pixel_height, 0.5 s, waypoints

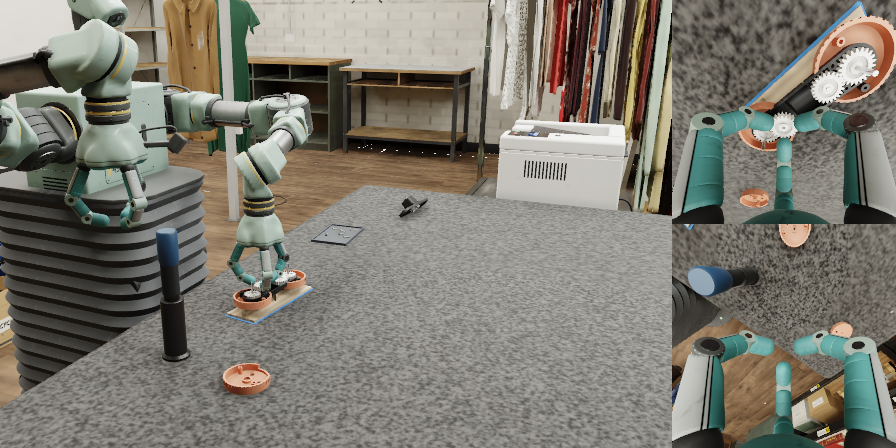R -312 285 917, 0 100 0, -24 0 -97, 25, tips 0 -21 133, 18 10 133, -18 10 132. L -147 507 1228, 0 100 -1, 68 1 73, 26, tips 0 21 132, 18 -10 132, -18 -10 133. Base. Camera 555, 0 30 96, 100 0 0

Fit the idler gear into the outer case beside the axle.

Rt500500500i500500500m500500500 L261285046497500504485t500497498i493503496m506502497
